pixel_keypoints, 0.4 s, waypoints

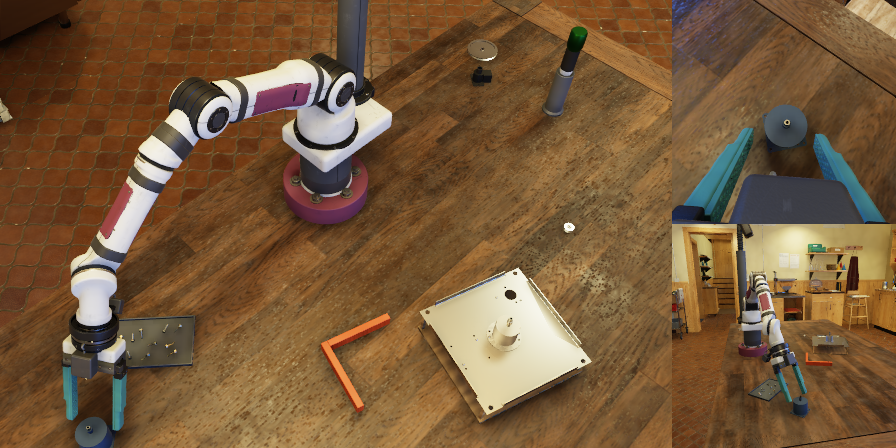R -372 296 1106, -12 91 39, -98 -18 12, 64. Camera 1880, 2 -61 -79

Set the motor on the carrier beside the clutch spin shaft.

R258714512284819512234801511
